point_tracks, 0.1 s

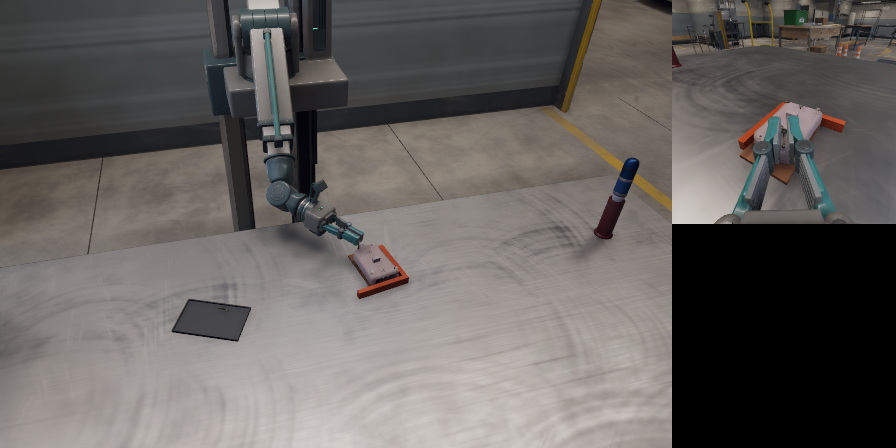R 48 32 1288, 81 45 -37, -57 46 -68, 6. Base. Camera 888, 1 -79 -62
0: (315.4, 214.0, 1.333)
1: (357.5, 233.4, 1.297)
2: (351.7, 238.5, 1.280)
base: (0.000, 0.000, 0.000)

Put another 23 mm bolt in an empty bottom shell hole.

0: (315.4, 214.1, 1.333)
1: (356.9, 234.1, 1.296)
2: (352.4, 238.1, 1.282)
